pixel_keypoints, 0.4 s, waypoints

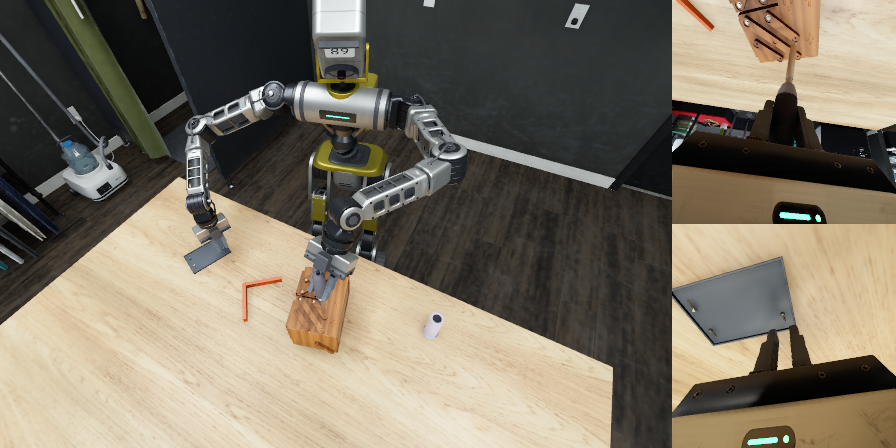R -414 80 1180, 11 69 71, 79 -50 36, 17. L -39 159 774, -29 88 38, 81 44 -38, 29. Base. Camera 1000, -3 -62 -78

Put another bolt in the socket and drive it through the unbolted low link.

R374498505382536504391528504 L497534499489604502476592497 B500500500
